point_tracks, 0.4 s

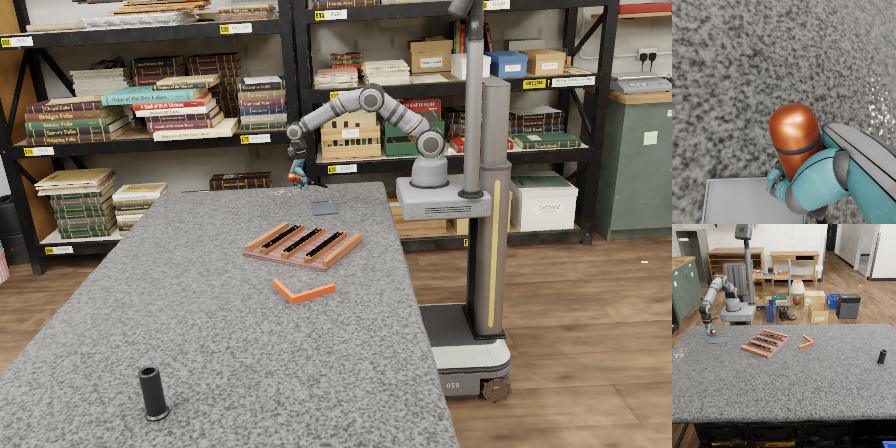R -118 -140 2177, 54 84 -7, -60 45 66, 0, tips 13 34 102, 18 41 104, 4 36 102. Base. Camera 743, -6 -93 -36
0: (287.3, 160.6, 2.185)
1: (305.7, 185.3, 2.170)
2: (302.7, 187.8, 2.184)
3: (0.013, 0.034, 0.102)
4: (0.018, 0.041, 0.104)
5: (0.004, 0.036, 0.102)
base: (0.000, 0.000, 0.000)

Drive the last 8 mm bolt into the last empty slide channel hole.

0: (288.1, 167.6, 2.194)
1: (306.3, 192.3, 2.178)
2: (303.3, 194.8, 2.192)
3: (0.016, 0.053, 0.093)
4: (0.016, 0.025, 0.095)
5: (0.004, 0.033, 0.100)
